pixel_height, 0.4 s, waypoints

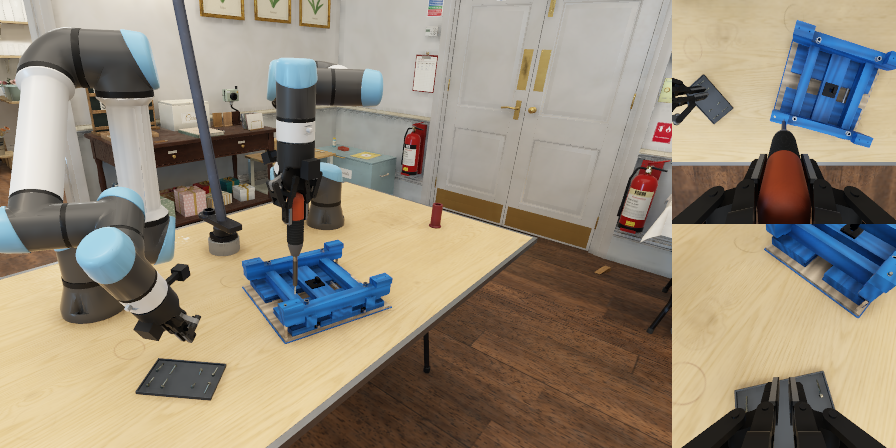R -286 534 694, 19 87 46, 96 -6 -27, 10. L -73 312 820, 0 100 1, 68 0 74, 36. Camera 624, 1 38 92, 100 -4 0

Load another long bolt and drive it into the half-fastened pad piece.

R170348061453492517500 L296215300500500499465
